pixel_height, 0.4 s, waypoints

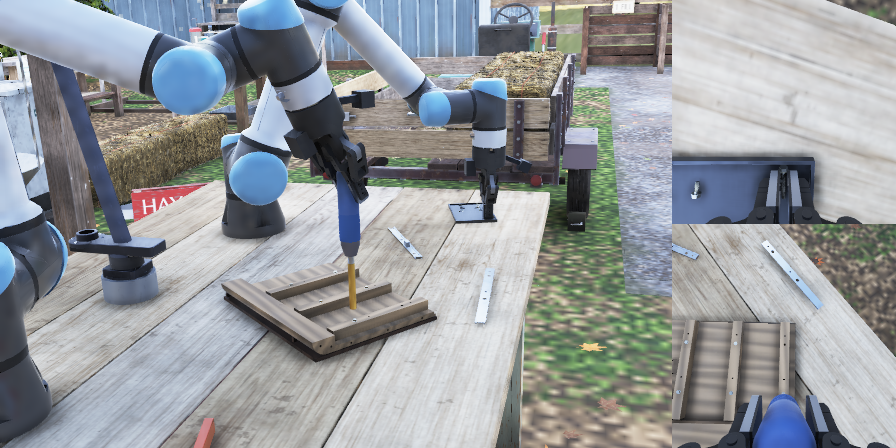R 7 271 1069, 35 91 23, 58 -1 -82, 32. L 332 496 1669, 0 100 0, -2 0 -100, 6. Camera 524, -1 30 96, 100 5 0

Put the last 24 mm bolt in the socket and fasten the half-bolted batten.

R348183253500500500490 L488208027500500500502
